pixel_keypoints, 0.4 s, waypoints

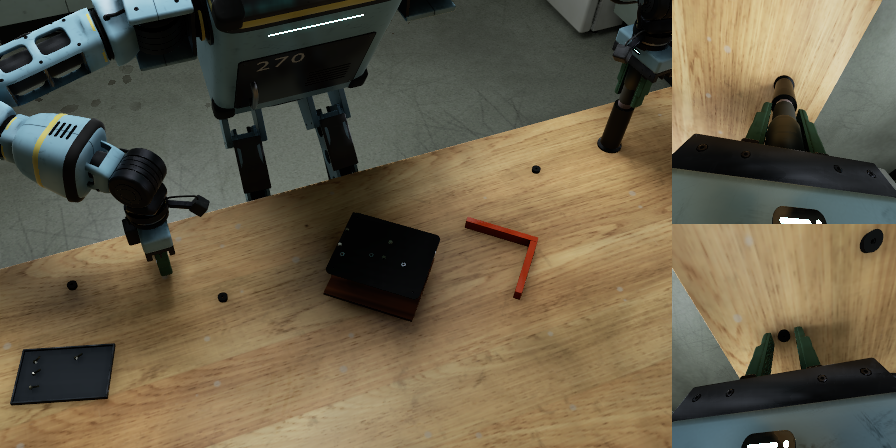R -305 64 1258, 0 65 76, 35 71 -61, 30. L 560 -249 1363, 1 64 77, -42 -69 58, 35. Camera 1022, -1 -64 -77

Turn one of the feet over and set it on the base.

R315492507 L810226499787300492794308507
